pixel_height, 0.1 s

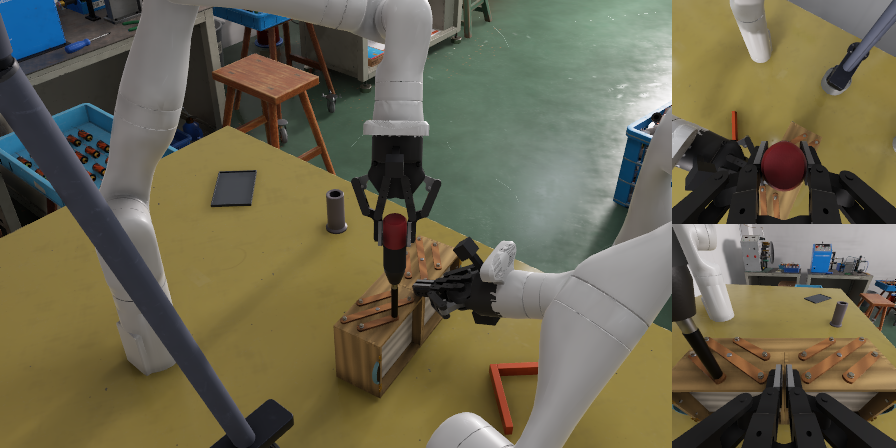R 123 801 889, -77 37 53, 57 0 82, 4. L 62 639 842, -5 86 -50, -99 1 12, 35. Camera 945, -2 60 80, 100 4 0

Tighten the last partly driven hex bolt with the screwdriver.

R427290139499500499503 L394229306500500500485
